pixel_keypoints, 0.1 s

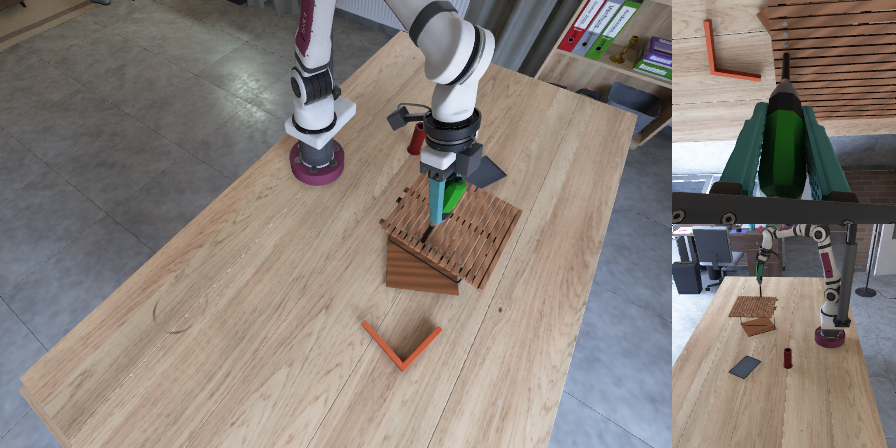R 182 -26 500, 20 65 73, 71 -61 35, 31. Camera 725, 0 -50 -87

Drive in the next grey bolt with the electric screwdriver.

R611386496603480507609470486
